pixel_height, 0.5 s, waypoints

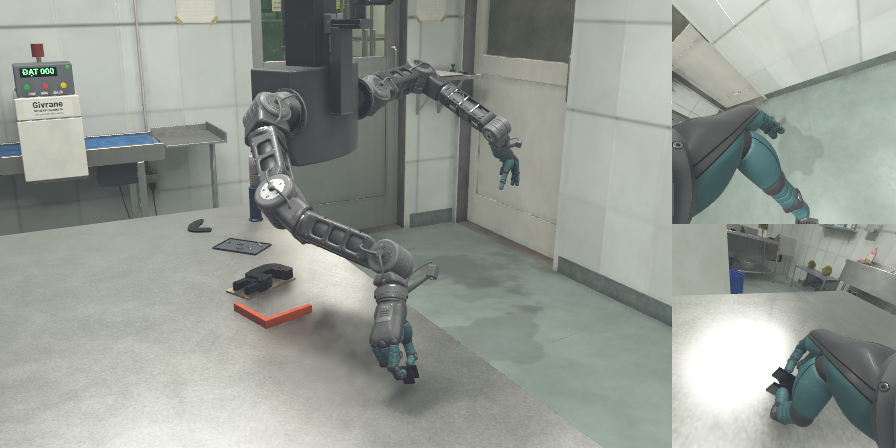R 125 670 1184, 29 94 -15, -45 -1 -89, 13, tips 17 27 106, 18 66 107, 7 45 62, -10 44 55. L 593 620 2404, -4 100 -7, -59 -8 -80, 96, tips 15 12 123, 23 -105 124, 6 -107 125, -10 -41 66. Base. Camera 700, 0 30 95, 100 1 0

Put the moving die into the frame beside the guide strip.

R407358062515500529487t501509496i501490496m500500500r500500500 L507183080501500500500t500500500i500500500m500501500r500500500 B500500500
